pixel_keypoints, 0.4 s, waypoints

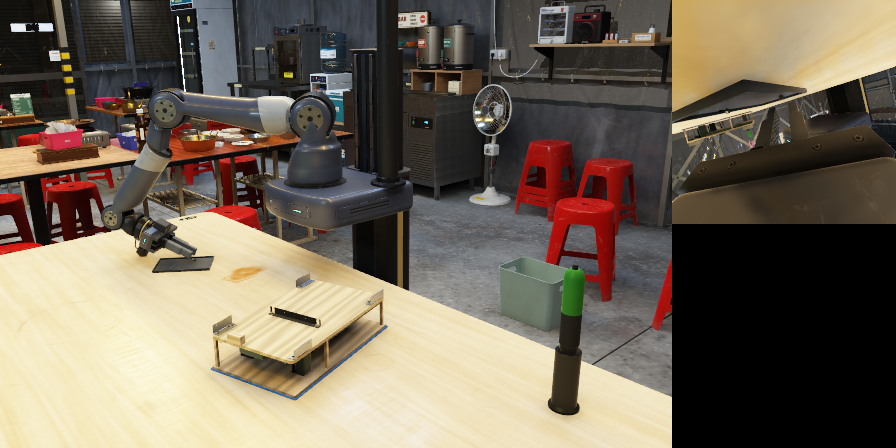R -394 75 1663, 90 43 -9, 23 -29 93, 17. Base. Camera 1332, -3 -96 -29

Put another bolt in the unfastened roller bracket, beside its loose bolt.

R316519503352550505357544501 B500500500
